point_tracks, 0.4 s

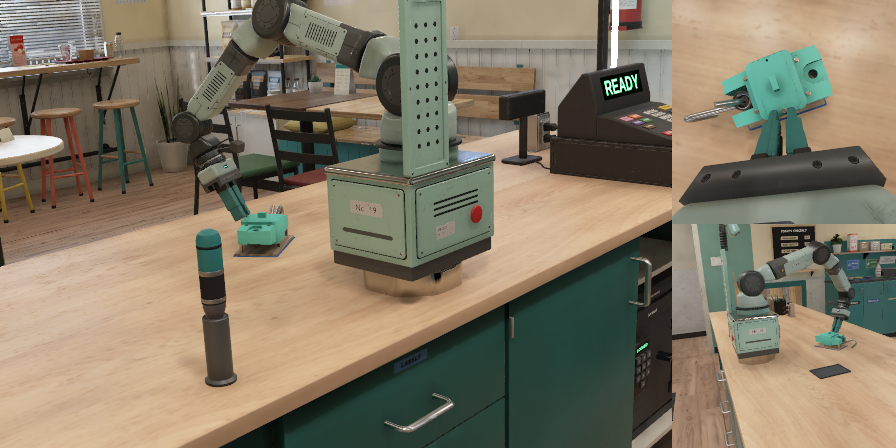R -215 -24 1981, 48 87 6, -36 26 -90, 12. Camera 552, -5 -97 -26
0: (213.7, 165.5, 1.974)
1: (242.9, 210.5, 1.995)
2: (236.5, 213.9, 1.966)

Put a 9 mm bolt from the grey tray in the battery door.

0: (217.3, 152.4, 1.971)
1: (247.5, 197.2, 1.996)
2: (237.4, 201.9, 1.954)
